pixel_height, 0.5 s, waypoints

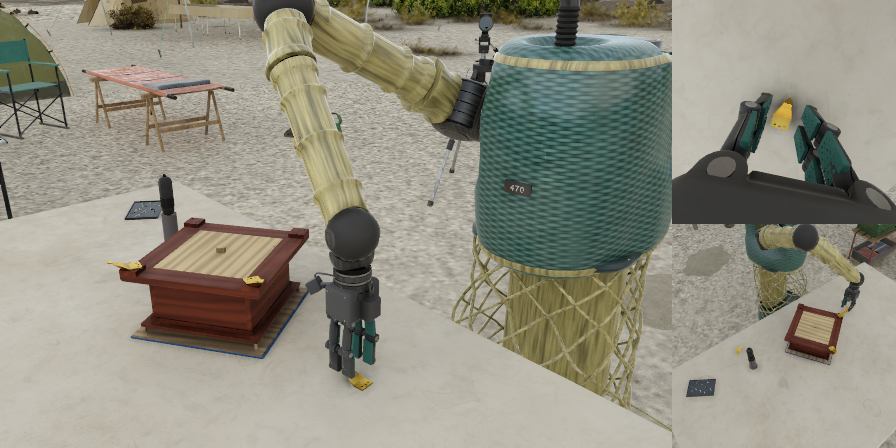R 22 613 911, 0 100 0, 67 0 74, 42. Base. Camera 661, 0 37 93, 100 1 0

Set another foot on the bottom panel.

R353367025500500500500 B500500500
